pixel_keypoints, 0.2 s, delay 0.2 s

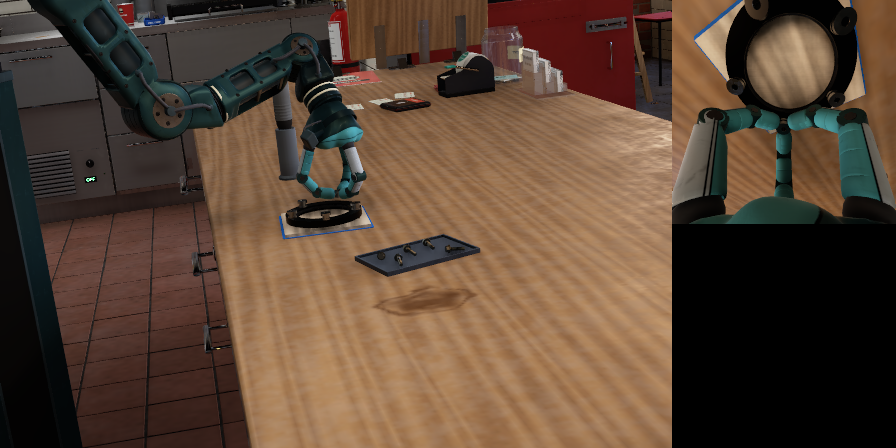R 5 -43 1692, 11 96 27, -61 -15 78, 13, tips 0 -15 136, 12 7 136, -13 8 136. Base. Camera 1194, -11 -96 -27

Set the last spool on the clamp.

R494361501507469502497465499t500501499i499498499m501498499 B500500500
